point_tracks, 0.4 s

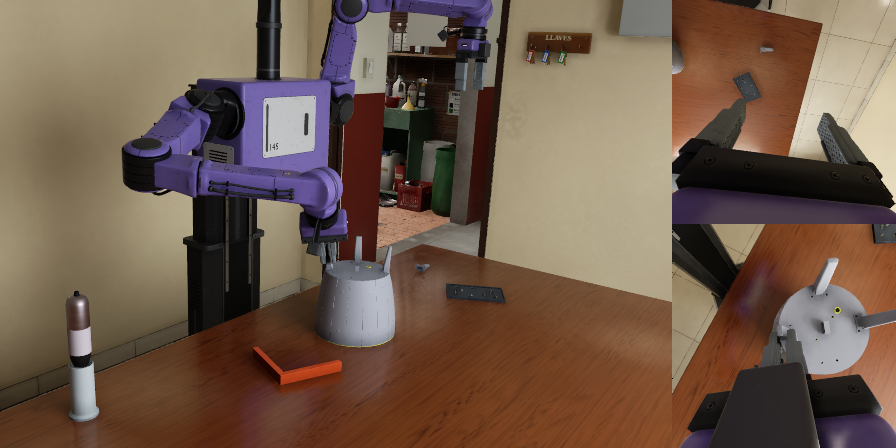R -18 68 1465, 8 65 75, 100 -6 -5, 10. L 368 -381 1867, -4 97 26, 62 -18 76, 94. Base. Camera 619, 4 -97 -26
0: (321.7, 218.0, 1.374)
1: (319.9, 254.9, 1.465)
2: (333.8, 254.1, 1.464)
10: (472.5, 39.6, 1.836)
11: (478.1, 84.2, 1.910)
12: (458.5, 85.2, 1.823)
base: (0.000, 0.000, 0.000)

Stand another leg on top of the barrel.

0: (321.8, 218.0, 1.374)
1: (314.9, 255.3, 1.466)
2: (338.9, 253.8, 1.463)
10: (472.6, 39.6, 1.835)
11: (478.2, 84.2, 1.910)
12: (458.6, 85.2, 1.823)
